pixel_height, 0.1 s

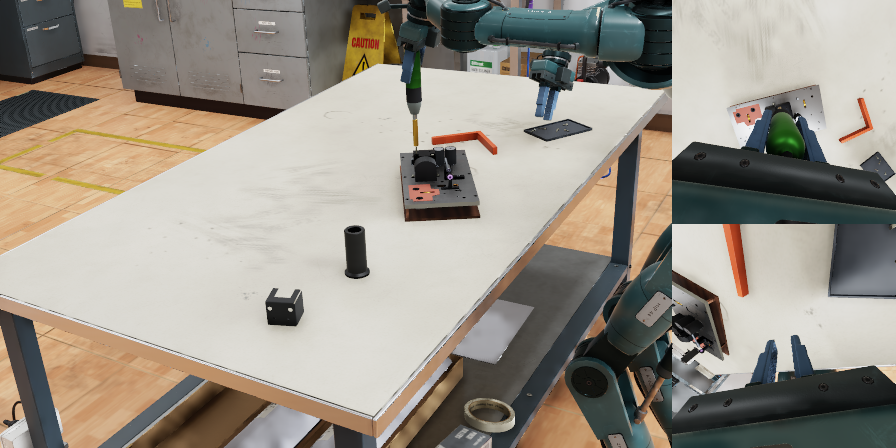R 464 686 2039, -28 86 -43, 76 47 45, 21. L 126 506 1829, -21 97 12, 48 -1 88, 34. Base. Camera 776, -3 42 91, 100 7 0

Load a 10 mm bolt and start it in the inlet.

R546110087504531478503 L410073272500500500466 B500500500
